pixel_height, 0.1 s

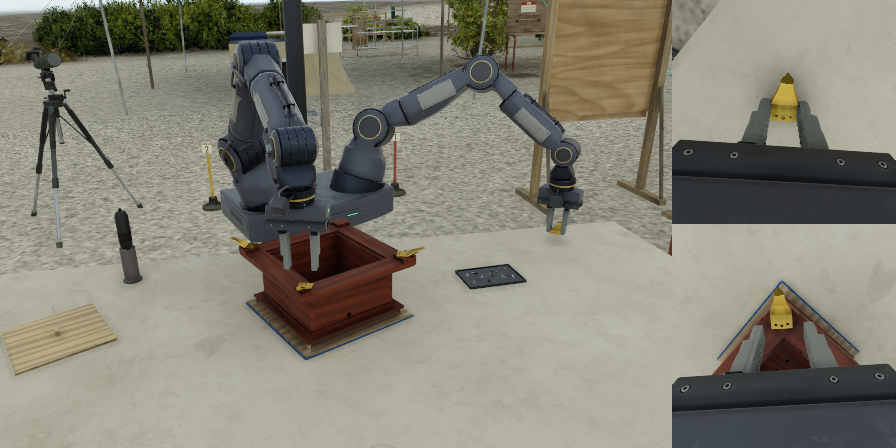R -81 455 951, 0 100 -1, -98 0 18, 42. L 607 620 1468, 0 100 0, 80 0 -59, 28. Base. Camera 659, -1 37 93, 100 3 0

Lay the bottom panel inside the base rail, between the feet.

R289252222500494500497 L543225054500496500472
